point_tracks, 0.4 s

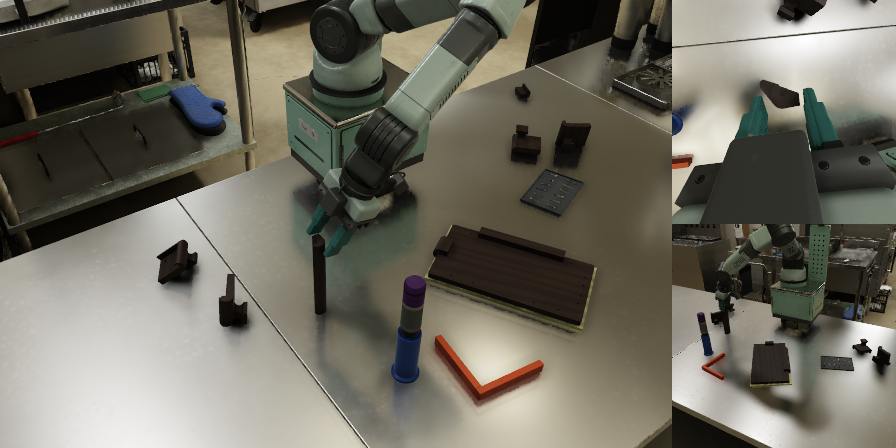R -20 25 1061, -43 68 60, -57 -72 41, 42. Camera 882, 0 -76 -65
0: (354.8, 187.3, 0.989)
1: (333.7, 250.7, 1.048)
2: (313.5, 224.5, 1.073)

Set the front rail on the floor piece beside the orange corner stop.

0: (370.7, 192.5, 1.054)
1: (340.0, 257.7, 1.069)
2: (320.5, 235.4, 1.104)
